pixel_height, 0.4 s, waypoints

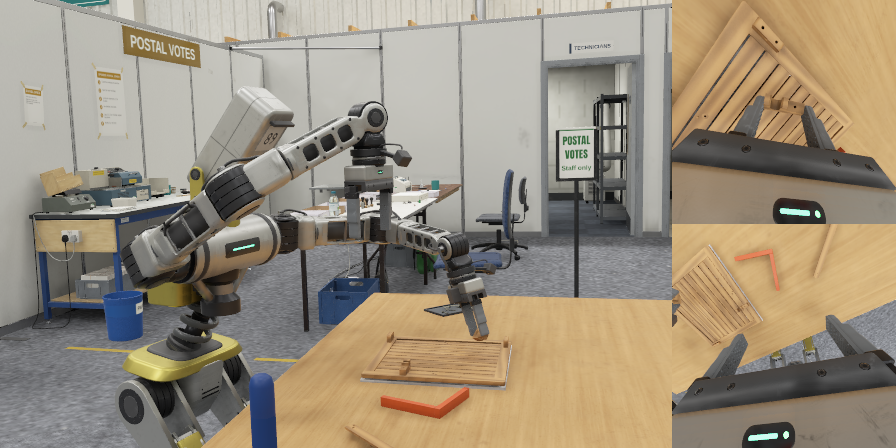R 60 167 1346, 0 100 0, -53 0 -85, 110. L 322 459 1639, 24 95 -21, 20 -26 -94, 53. Base. Camera 529, 0 12 99, 100 4 0

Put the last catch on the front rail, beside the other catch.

R370227362 L476337073511518471490 B500500500
